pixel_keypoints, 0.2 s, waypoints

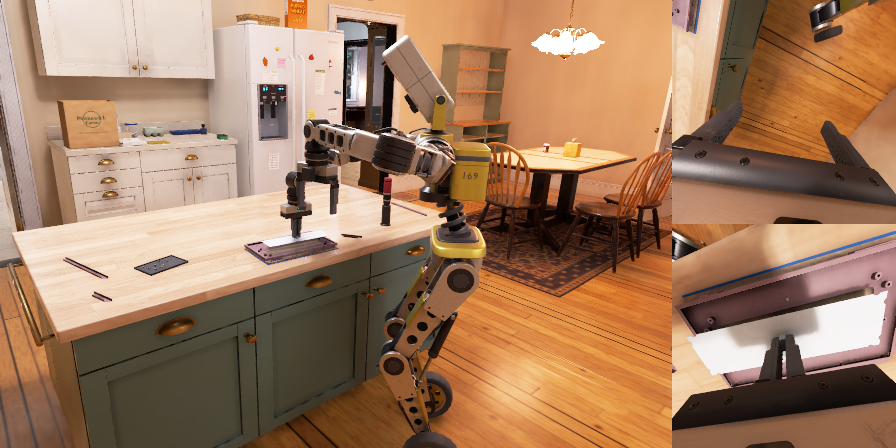R -151 39 1753, -2 96 29, -83 15 -54, 7. L -54 -51 1295, -2 96 29, 77 20 -60, 110. Base. Camera 620, 2 -95 -30

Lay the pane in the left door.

R457469492459515490456516493 L480409500 B500500500
